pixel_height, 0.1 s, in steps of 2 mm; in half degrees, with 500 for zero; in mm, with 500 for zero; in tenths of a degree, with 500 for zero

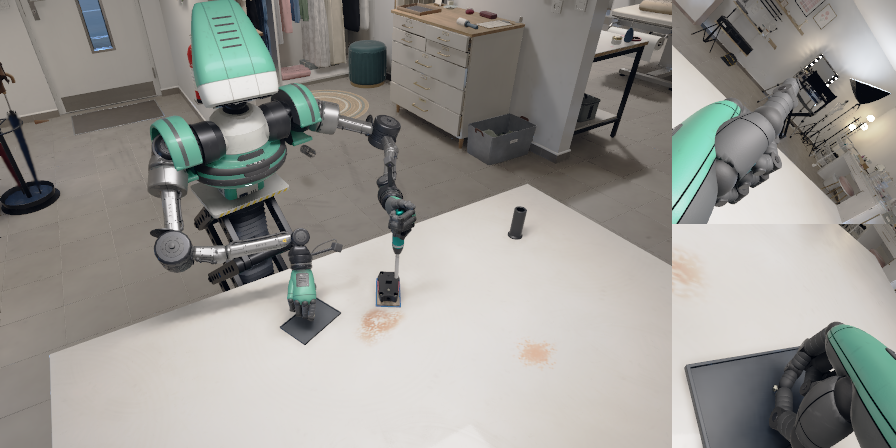R -107 963 922, 0 100 -9, 7 -9 -99, 0, tips 18 40 106, 19 53 108, 6 44 68, -10 42 60, -21 41 54. L 102 686 952, -55 -1 -83, -83 4 55, 0, tips 66 -94 80, 22 -36 65, 5 -35 67, -11 -28 58, -27 -36 69. Base. Camera 1738, -2 58 82, 100 4 0

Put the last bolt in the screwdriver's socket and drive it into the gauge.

R310316388500500500501t500502500i500498499m500500500r500500499l500500500 L387226526500500500500t498499500i500498497m500498495r500497497l500500498
